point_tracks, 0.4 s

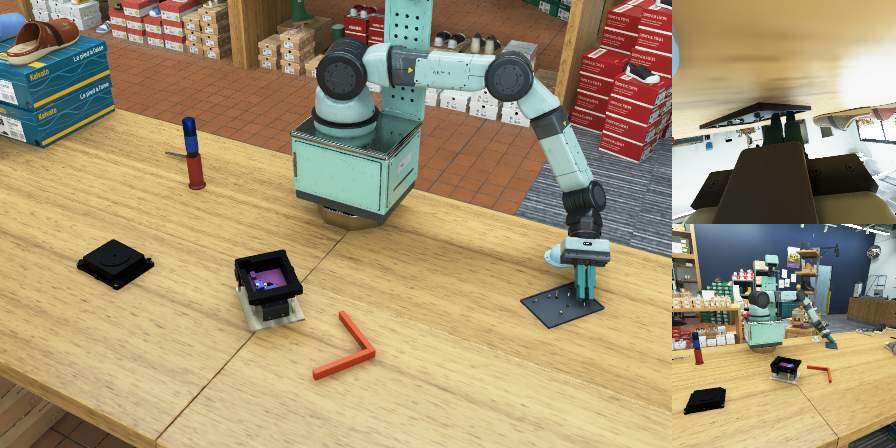R 534 152 1455, -11 93 -34, 99 8 -13, 8. Camera 973, 0 -82 -57
0: (583.6, 241.2, 1.496)
1: (577.5, 293.4, 1.457)
2: (590.9, 294.6, 1.453)

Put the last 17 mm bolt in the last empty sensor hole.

0: (583.7, 239.4, 1.494)
1: (579.0, 291.8, 1.455)
2: (588.9, 292.7, 1.452)
